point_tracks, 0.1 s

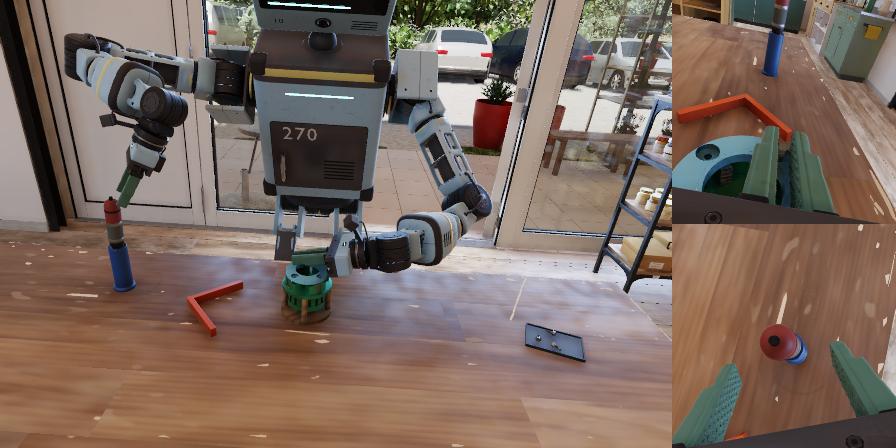R -457 -64 940, -50 85 19, -40 -42 81, 72. L -82 74 960, -97 8 21, 16 -41 90, 11. Base. Camera 609, 5 -90 -44
0: (145.7, 144.0, 0.917)
1: (122.5, 201.3, 0.902)
2: (122.1, 185.6, 0.977)
10: (351.5, 252.9, 0.934)
11: (299.5, 253.3, 0.973)
12: (296.1, 259.9, 0.946)
base: (0.000, 0.000, 0.000)

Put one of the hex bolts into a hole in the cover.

10: (351.5, 252.9, 0.934)
11: (300.2, 251.8, 0.980)
12: (295.4, 261.5, 0.940)
